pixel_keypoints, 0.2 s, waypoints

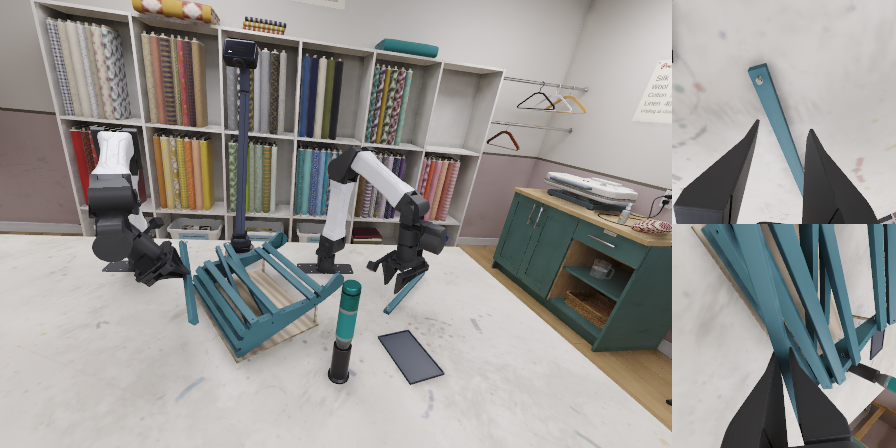R -371 118 736, 50 69 52, 78 -62 7, 10. L 164 184 897, 0 88 48, -46 -43 78, 44. Camera 556, 11 -92 -37

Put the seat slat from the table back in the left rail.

R307522500345574501351567500 L559541499548582498563599503
